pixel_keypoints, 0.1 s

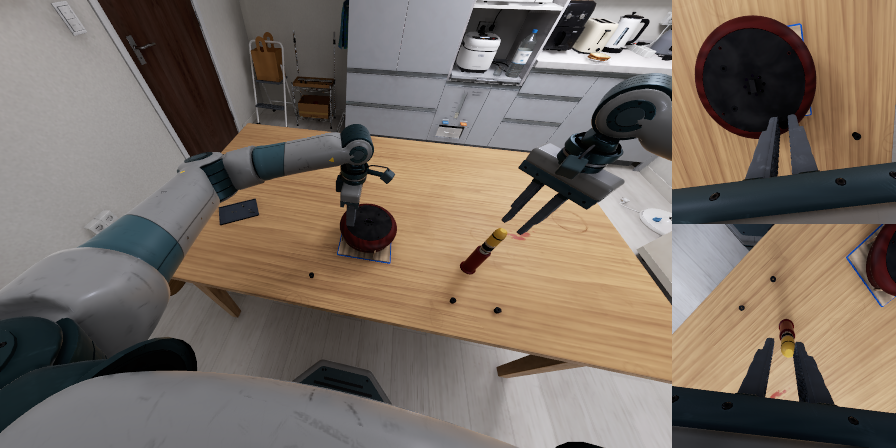R 417 -3 517, 0 62 78, -47 -69 55, 28. L 47 -14 703, 1 63 78, -20 76 -62, 13. Base. Camera 1431, 0 -63 -78

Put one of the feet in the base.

R718437500688508500669486500 L516451503513497507515489499 B500500500
